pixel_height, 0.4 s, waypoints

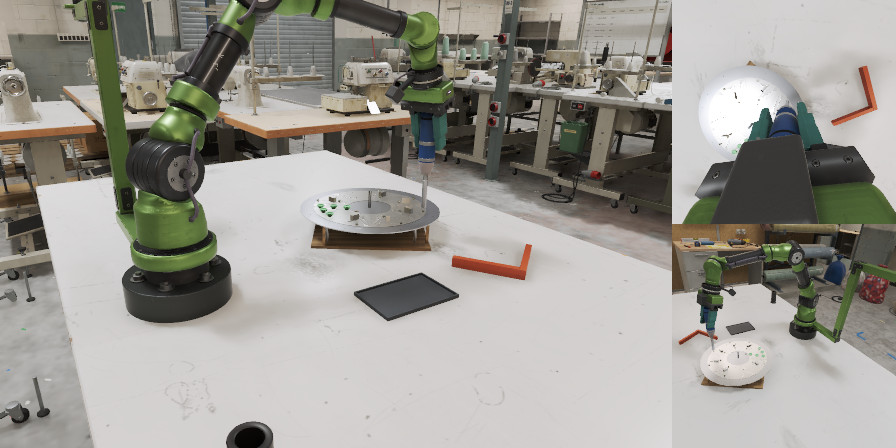R 197 196 1011, 18 96 21, 77 0 -64, 37. Camera 401, 0 35 94, 100 -1 0

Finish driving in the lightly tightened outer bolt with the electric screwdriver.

R429142203500500500464
